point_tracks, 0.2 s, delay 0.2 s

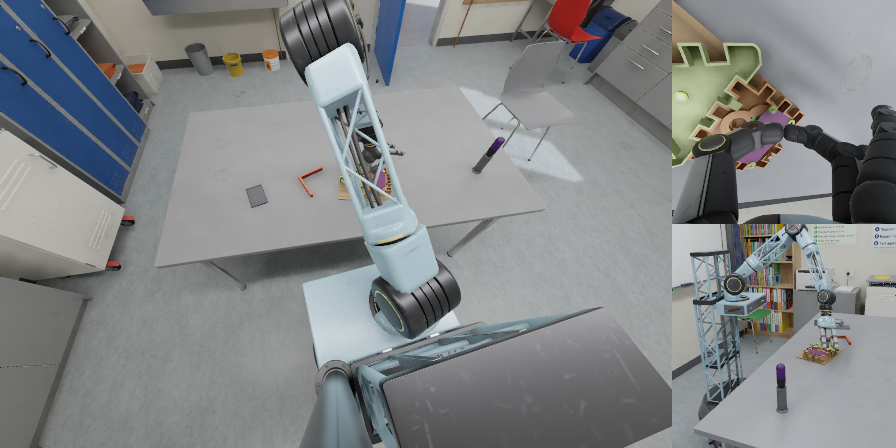R 201 -268 1066, 32 33 89, 75 -67 -2, 0, tips 0 -12 158, 30 115 164, 0 9 160, -30 115 165. Base. Camera 875, 0 -48 -88
0: (373.5, 150.2, 0.960)
1: (376.3, 167.4, 1.066)
2: (379.5, 164.5, 1.066)
3: (0.000, -0.012, 0.158)
4: (0.030, 0.115, 0.164)
5: (0.000, 0.009, 0.160)
6: (-0.030, 0.115, 0.165)
base: (0.000, 0.000, 0.000)

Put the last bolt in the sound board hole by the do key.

0: (380.2, 151.5, 0.970)
1: (382.1, 167.7, 1.078)
2: (385.8, 165.4, 1.075)
3: (0.000, -0.011, 0.157)
5: (0.000, 0.006, 0.159)
